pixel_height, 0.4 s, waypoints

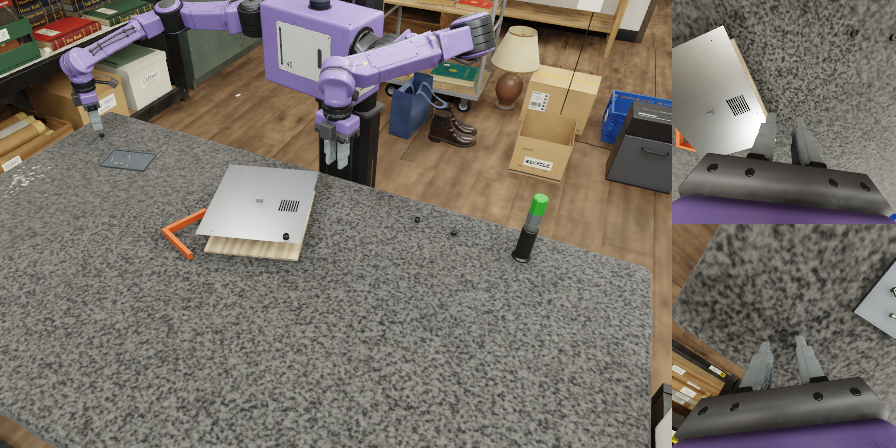R -784 868 1514, -1 100 0, 50 0 -87, 34. L 11 687 1040, 0 100 0, 80 0 -59, 25. Base. Camera 919, 1 65 76, 100 -1 0

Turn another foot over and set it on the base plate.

R099130025500500500491 L336159232 B500500500
